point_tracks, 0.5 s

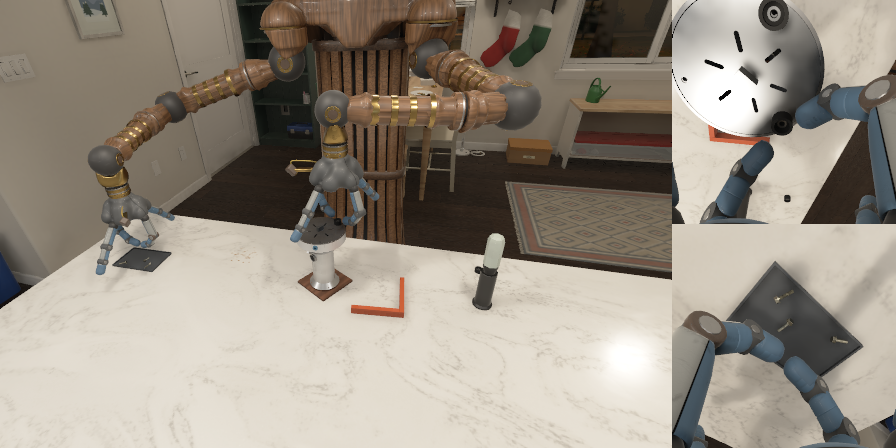R -605 68 1106, 5 85 53, -95 -12 28, 8, tips 0 -14 163, 145 0 158, 0 14 162, -146 0 157. L 7 -12 930, 5 85 53, -68 -36 64, 36, tips 0 27 163, 142 0 161, 0 -28 163, -141 0 162. Base. Camera 1434, -5 -85 -53
0: (126.7, 211.5, 1.042)
1: (144.1, 245.5, 1.102)
2: (136.9, 244.3, 1.110)
3: (0.000, -0.014, 0.163)
4: (0.145, 0.000, 0.158)
5: (0.000, 0.014, 0.162)
6: (-0.146, 0.000, 0.157)
10: (335.7, 176.5, 0.866)
11: (330.7, 214.8, 0.948)
12: (345.3, 222.3, 0.912)
13: (0.000, 0.027, 0.163)
14: (0.142, 0.000, 0.161)
15: (0.000, -0.028, 0.163)
16: (-0.141, 0.000, 0.162)
base: (0.000, 0.000, 0.000)

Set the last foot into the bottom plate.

0: (126.9, 211.3, 1.042)
1: (144.3, 245.3, 1.102)
2: (137.0, 244.1, 1.110)
3: (0.000, -0.014, 0.162)
4: (0.146, 0.000, 0.158)
5: (0.000, 0.014, 0.163)
10: (368.5, 165.7, 0.853)
11: (361.5, 205.9, 0.933)
12: (375.6, 212.5, 0.900)
13: (0.000, 0.025, 0.163)
14: (0.146, 0.000, 0.157)
15: (0.000, -0.026, 0.163)
16: (-0.145, 0.000, 0.158)
